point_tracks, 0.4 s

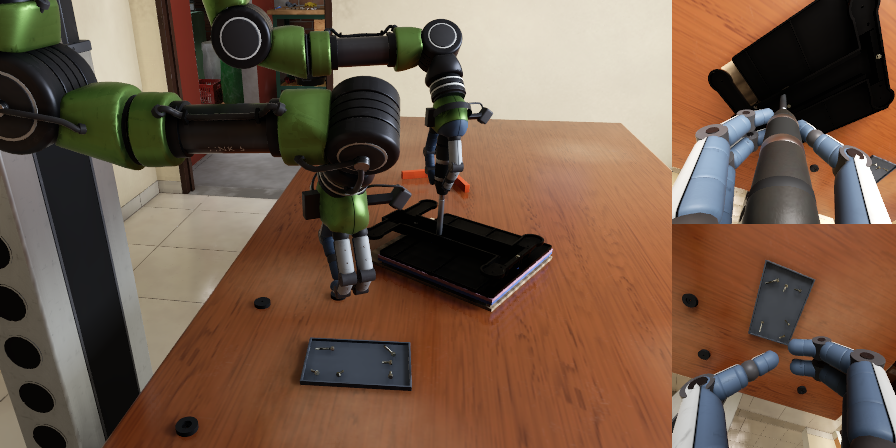R 8 78 709, 1 91 42, 32 40 -86, 9, tips 0 -14 130, 12 13 131, -12 13 131. L 196 -82 1027, -1 91 42, 23 41 -88, 20, tips 0 19 145, 12 -19 146, -12 -16 145. Base. Camera 511, -2 -91 -42
0: (340.0, 196.9, 0.658)
1: (337.2, 279.0, 0.721)
2: (345.0, 290.3, 0.696)
3: (0.000, -0.014, 0.130)
4: (0.012, 0.013, 0.131)
5: (-0.012, 0.013, 0.131)
10: (448.1, 113.5, 0.976)
11: (446.0, 181.9, 1.009)
12: (437.3, 174.5, 1.044)
13: (0.000, 0.019, 0.145)
14: (0.012, -0.019, 0.146)
15: (-0.012, -0.016, 0.145)
base: (0.000, 0.000, 0.000)

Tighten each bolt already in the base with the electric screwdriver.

0: (339.9, 196.7, 0.658)
1: (337.1, 278.7, 0.722)
2: (344.8, 290.1, 0.696)
3: (0.000, -0.013, 0.130)
4: (0.012, 0.012, 0.131)
5: (-0.012, 0.012, 0.131)
10: (447.3, 115.5, 0.979)
11: (443.6, 182.3, 1.017)
12: (438.2, 177.7, 1.039)
13: (0.000, -0.013, 0.129)
14: (0.012, 0.008, 0.133)
15: (-0.012, 0.006, 0.135)
